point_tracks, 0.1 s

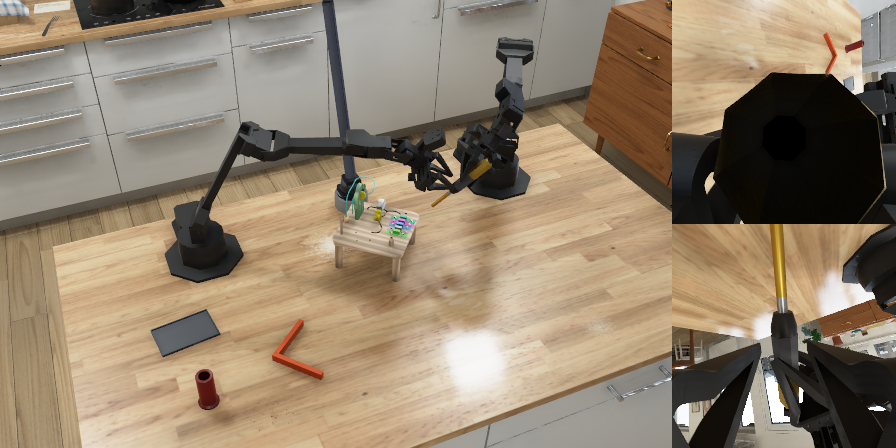R 294 -115 1835, 84 37 39, 2 -75 66, 42. L 336 -112 1833, -53 83 16, -79 -42 -44, 28. Camera 1310, -1 -78 -63
0: (411.8, 159.7, 1.788)
1: (450.1, 187.1, 1.815)
2: (448.1, 170.1, 1.855)
10: (492.2, 139.7, 1.813)
11: (459.2, 175.3, 1.822)
12: (472.3, 183.5, 1.844)

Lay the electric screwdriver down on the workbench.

0: (414.6, 161.6, 1.794)
1: (452.7, 188.9, 1.820)
2: (450.7, 171.9, 1.861)
10: (492.2, 139.7, 1.813)
11: (459.8, 175.7, 1.824)
12: (471.6, 183.1, 1.842)
